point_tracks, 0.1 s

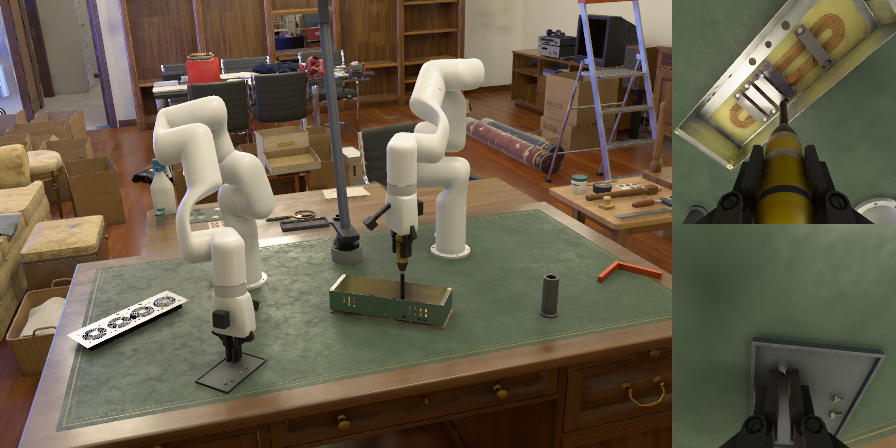R -244 303 1556, 1 96 27, 91 10 -39, 8. L 173 58 1716, 4 93 36, -42 -31 85, 32. Camera 856, -5 -93 -36
0: (230.2, 303.2, 1.524)
1: (227.7, 349.0, 1.561)
2: (237.7, 351.1, 1.550)
10: (400.8, 201.9, 1.673)
11: (395.9, 241.6, 1.738)
12: (406.0, 248.4, 1.694)

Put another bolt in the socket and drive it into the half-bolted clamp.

0: (230.5, 303.8, 1.525)
1: (227.8, 349.5, 1.563)
2: (238.2, 351.7, 1.551)
10: (401.0, 203.6, 1.676)
11: (399.2, 245.1, 1.728)
12: (403.1, 247.8, 1.711)
